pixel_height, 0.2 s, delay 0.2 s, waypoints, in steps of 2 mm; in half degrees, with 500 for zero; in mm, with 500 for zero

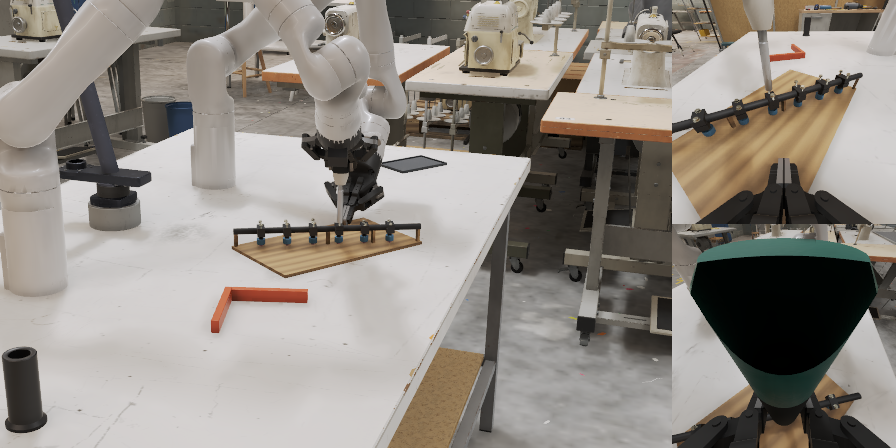R 14 398 1580, 4 65 76, 100 0 -6, 30. L 28 537 1701, -25 58 -78, -95 1 30, 0. Camera 1326, 0 31 95, 100 -1 0

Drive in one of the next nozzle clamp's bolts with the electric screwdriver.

R340161462500500499470 L345218389502500500500
